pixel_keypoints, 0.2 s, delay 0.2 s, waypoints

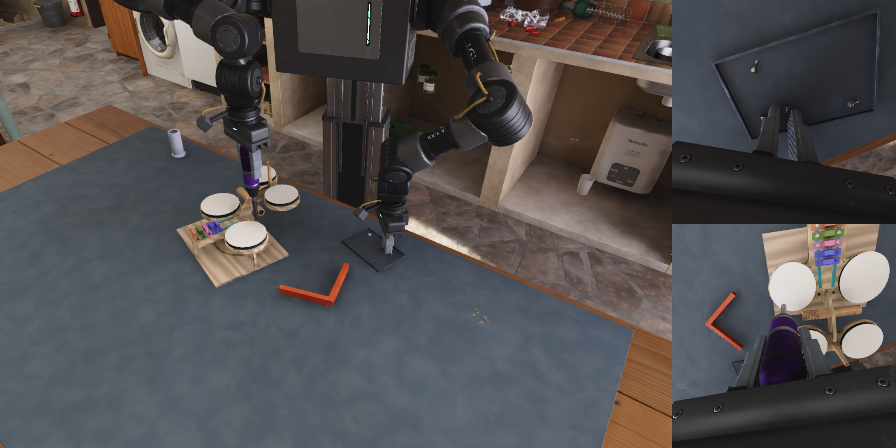R -190 -123 1048, -1 78 62, -66 -47 59, 35. L 134 59 1229, -1 78 62, -16 -61 77, 12. Camera 823, 0 -78 -62

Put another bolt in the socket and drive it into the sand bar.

R409342500421422503409411497 L553477500548527498551536503
